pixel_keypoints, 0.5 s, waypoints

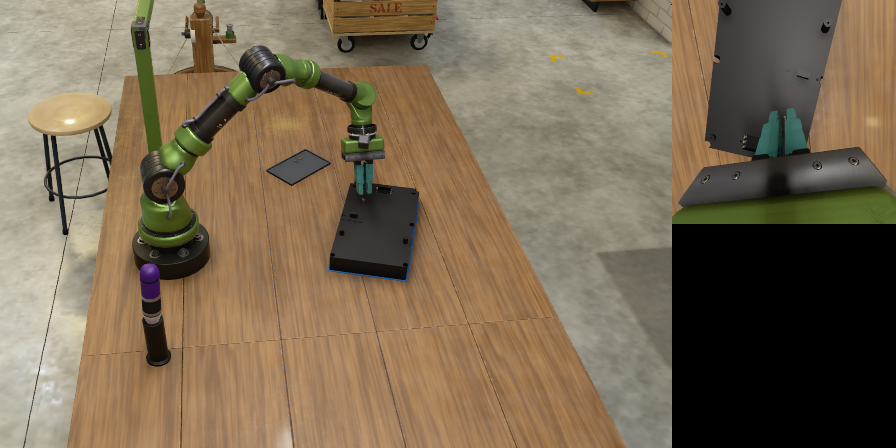R 68 -86 1861, 5 95 31, -98 10 -17, 10. Camera 1902, 3 -79 -61

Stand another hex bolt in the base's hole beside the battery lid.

R527369484532433503520435503
